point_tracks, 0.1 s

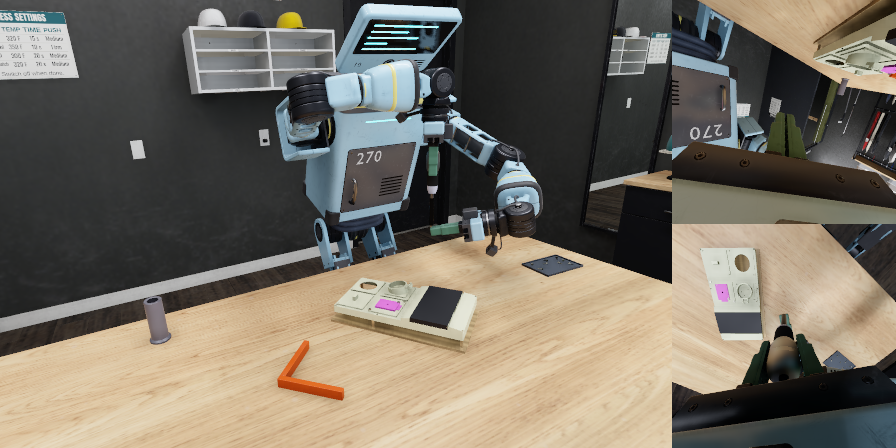R 249 -140 1018, 5 95 31, 25 -31 92, 34. L 266 18 1065, -92 14 37, -31 31 -90, 2. Base. Camera 1294, -5 -95 -31
0: (433.4, 120.2, 0.981)
1: (431.8, 170.4, 0.993)
2: (432.4, 166.5, 1.043)
10: (481.6, 223.4, 1.021)
11: (434.0, 230.9, 1.055)
12: (434.7, 228.2, 1.074)
base: (0.000, 0.000, 0.000)

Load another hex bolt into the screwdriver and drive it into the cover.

0: (433.4, 120.3, 0.981)
1: (432.2, 169.2, 1.008)
2: (432.0, 167.8, 1.027)
10: (481.6, 222.7, 1.020)
11: (434.0, 230.1, 1.055)
12: (434.7, 227.6, 1.073)
